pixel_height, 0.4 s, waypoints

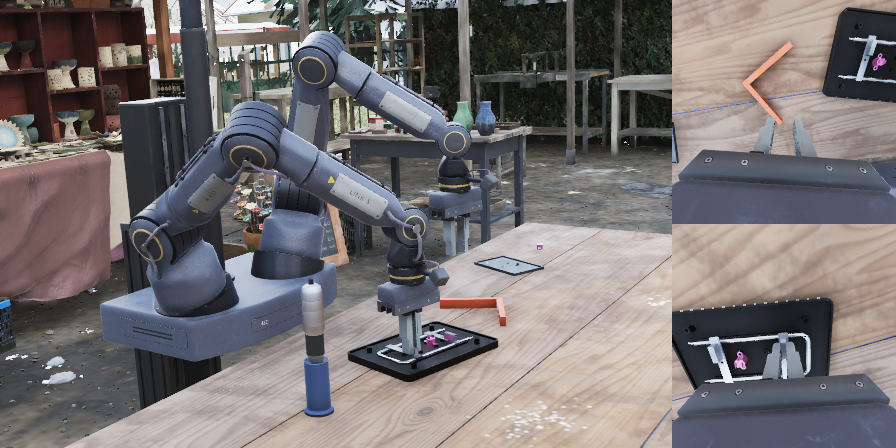R 104 550 1493, 1 100 0, -77 1 -64, 7. L 224 441 1756, 0 100 0, -77 0 -64, 26. Base. Camera 583, -1 21 98, 100 6 0

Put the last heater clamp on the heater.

R410344033499499501515 L456247143501501500500
